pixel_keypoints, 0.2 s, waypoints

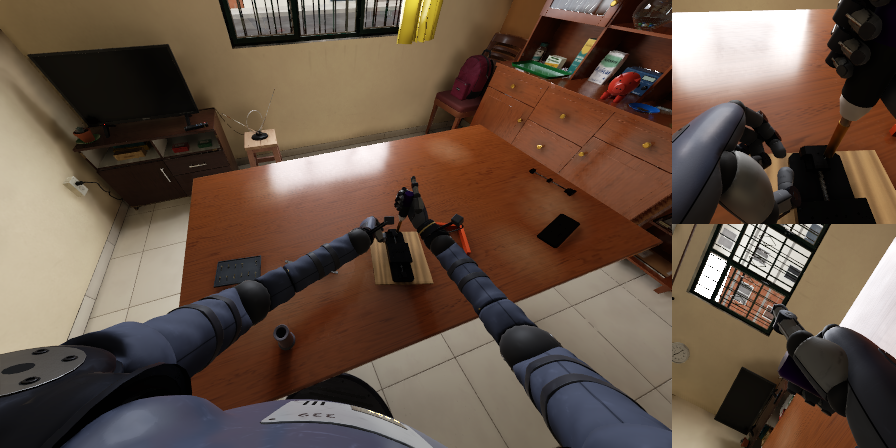R 179 -94 717, -92 -39 3, 34 -74 58, 0, tips 65 97 78, 22 42 84, 5 39 79, -11 37 75, -29 43 74. L 174 35 811, 65 37 67, 22 75 -63, 3, tips 18 -34 106, 18 -60 107, 6 -44 74, -10 -41 65, -22 -39 59. Base. Head 9 50. Camera 695, 0 -64 -77

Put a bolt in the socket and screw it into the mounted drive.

R590477505555458503556452503t500499502i500500493m500501494r500501496l500501499 L528495500548519496544507504t500500500i500500500m501500499r500500500l500500500 B500500500 E500500
